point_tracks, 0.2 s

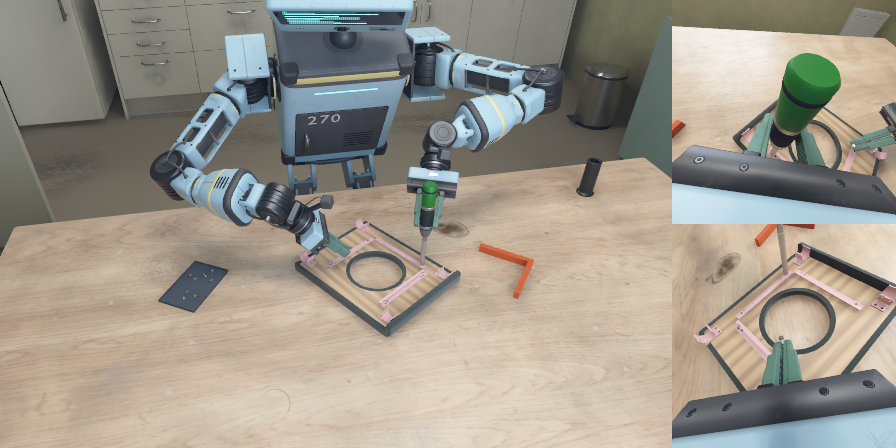R 18 62 1260, 72 51 47, 13 56 -82, 2. L 201 -4 1195, -20 93 -30, -97 -14 21, 31. Base. Camera 876, -1 -80 -60
0: (304.7, 223.2, 1.204)
1: (342.1, 246.5, 1.269)
2: (343.4, 252.1, 1.251)
10: (433.0, 172.4, 1.231)
11: (413.9, 219.5, 1.201)
12: (436.7, 222.7, 1.190)
base: (0.000, 0.000, 0.000)

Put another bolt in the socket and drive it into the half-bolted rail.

0: (308.5, 229.4, 1.215)
1: (345.9, 252.2, 1.278)
2: (346.8, 257.6, 1.262)
10: (433.0, 172.5, 1.231)
11: (420.7, 220.6, 1.198)
12: (429.7, 221.9, 1.194)
